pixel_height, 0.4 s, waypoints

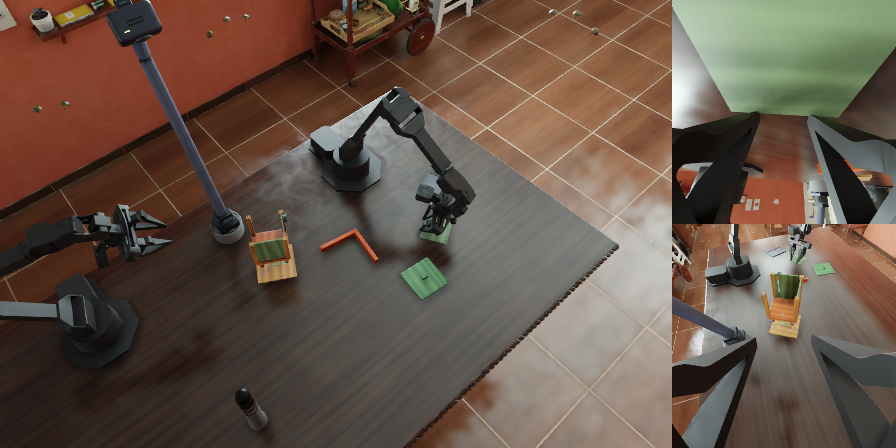R -452 993 671, 71 63 33, 42 -1 -91, 50. L 239 1302 907, -49 85 17, -32 0 -95, 43. Camera 1317, -3 82 57, 100 3 0

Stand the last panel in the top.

R163234323500500500501 L434226014500500500501
